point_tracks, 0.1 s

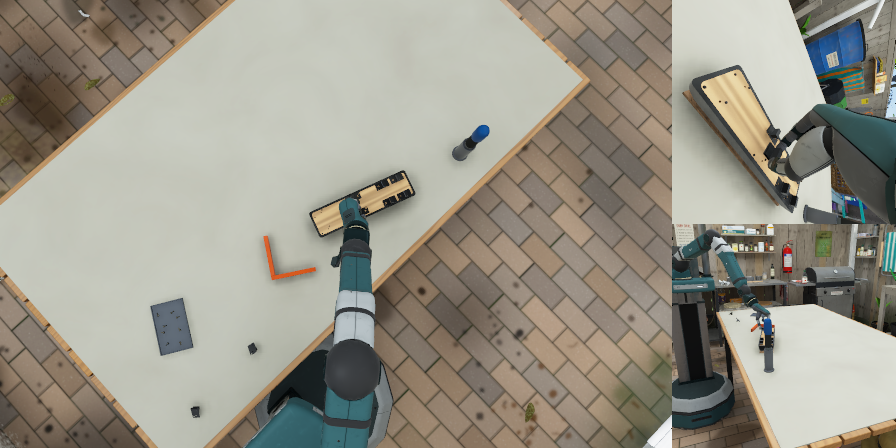R 68 -35 1310, 39 -6 92, -42 -90 12, 6, tips 16 31 124, 16 59 125, 7 45 63. Base. Camera 1386, 1 -11 -99
0: (342.8, 212.2, 1.200)
1: (360.9, 214.7, 1.309)
2: (357.0, 206.5, 1.312)
3: (0.016, 0.031, 0.124)
4: (0.016, 0.059, 0.125)
5: (0.007, 0.045, 0.063)
base: (0.000, 0.000, 0.000)

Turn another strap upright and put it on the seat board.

0: (343.3, 213.0, 1.204)
1: (360.7, 214.4, 1.313)
2: (357.7, 208.1, 1.316)
3: (0.017, 0.041, 0.122)
4: (0.018, 0.049, 0.122)
